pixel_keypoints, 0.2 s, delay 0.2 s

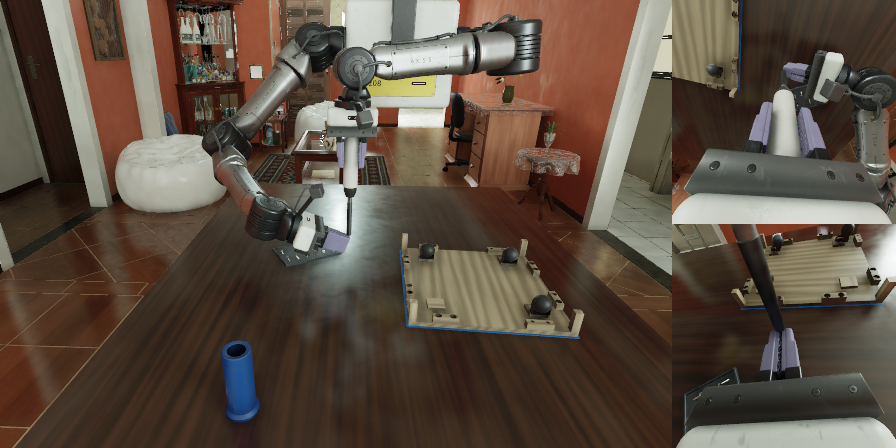R 12 40 892, 93 30 20, 8 38 -92, 2. L 30 -129 820, -1 92 39, -100 -2 1, 30. Base. Camera 466, 1 -92 -39

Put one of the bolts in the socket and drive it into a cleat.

R453501500504522504505530496 L516311500509403500519404500 B500500500
